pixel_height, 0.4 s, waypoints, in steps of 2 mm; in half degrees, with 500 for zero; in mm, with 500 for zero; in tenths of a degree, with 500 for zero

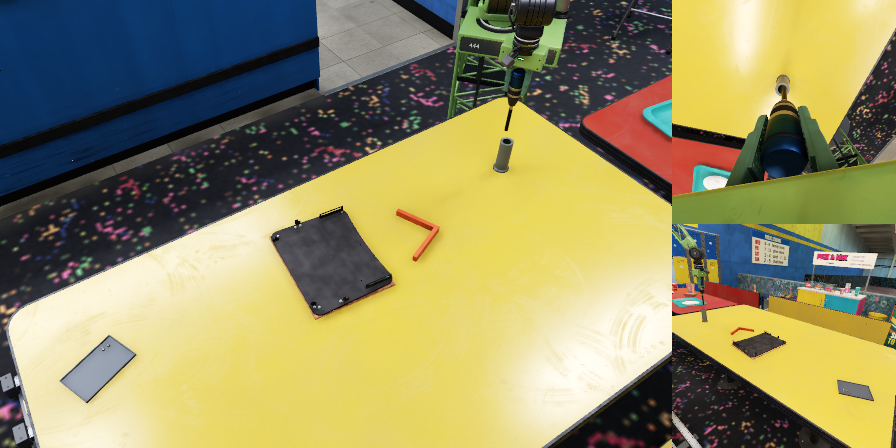R 459 928 1333, 0 100 -2, -88 1 48, 36. Base. Camera 1971, -2 73 68, 100 3 0

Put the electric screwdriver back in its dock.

R517095512501497501490 B500500500
